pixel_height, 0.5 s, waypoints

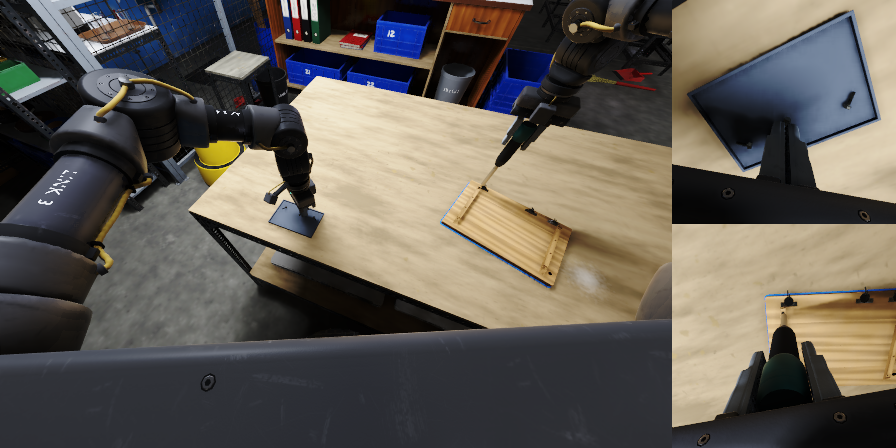R 477 380 505, 1 100 0, 86 -1 -50, 36. L -103 568 414, 0 100 0, -49 0 87, 2. Base. Camera 583, 0 84 54, 100 0 0

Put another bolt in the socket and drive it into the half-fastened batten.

R515141204500500500465 L303207035502516496498 B500500500
